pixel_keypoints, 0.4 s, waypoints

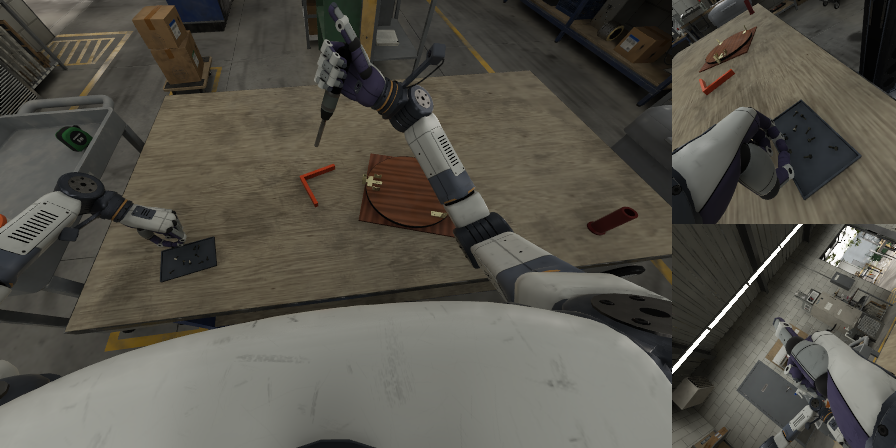R -28 -267 369, -69 36 -62, -56 -81 16, 0, tips 66 95 79, 21 39 72, 5 34 66, -11 33 65, -29 43 72. L -451 61 634, 5 67 74, -99 13 -5, 0, tips 18 -40 106, 19 -53 108, 7 -44 66, -10 -42 59, -22 -41 53. Base. Camera 612, 0 -50 -87

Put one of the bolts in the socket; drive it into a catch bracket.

R527263497486262497479250497t498501500i500501496m500503495r500502496l500500498 L321450469348509449355505449t500498498i500503498m500500500r499500501l501501500
